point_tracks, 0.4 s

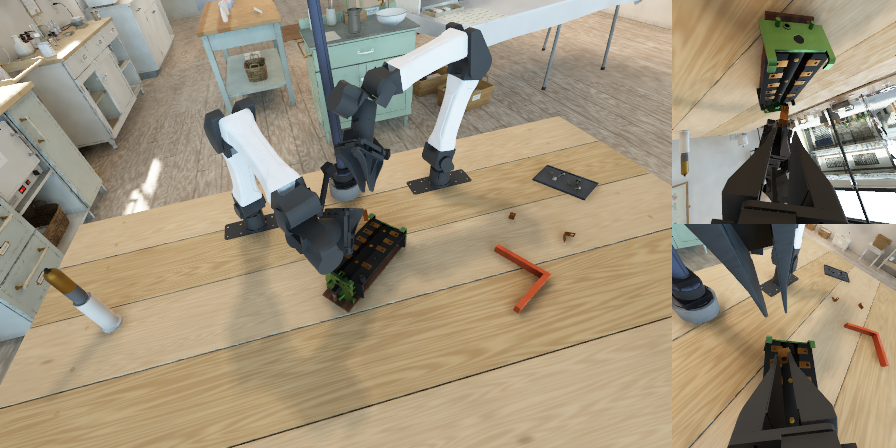R 51 -30 761, 68 -2 73, 73 1 -68, 13. L 77 -90 789, -12 99 -11, 74 1 -68, 23. Camera 682, -11 -70 -70
0: (320.0, 210.1, 0.673)
1: (351.2, 210.4, 0.772)
2: (362.1, 210.2, 0.749)
10: (371.7, 139.1, 0.801)
11: (373.8, 185.7, 0.774)
12: (359.7, 186.8, 0.803)

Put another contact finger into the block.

0: (320.0, 210.1, 0.673)
1: (351.4, 210.4, 0.772)
2: (361.8, 210.2, 0.750)
10: (371.8, 140.5, 0.801)
11: (373.9, 187.2, 0.774)
12: (359.8, 188.2, 0.803)
